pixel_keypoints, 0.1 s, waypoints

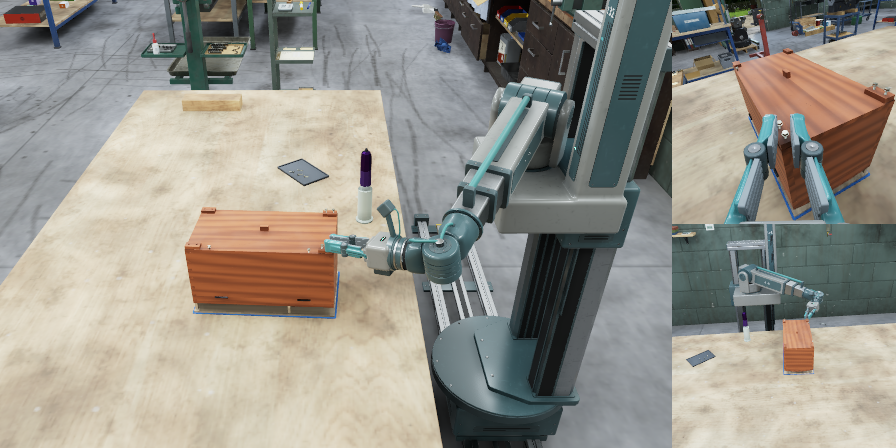R -3 40 1229, -88 -12 45, 46 -42 79, 12. Base. Camera 899, 0 -84 -55

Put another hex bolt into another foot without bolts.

R551536498 B500500500
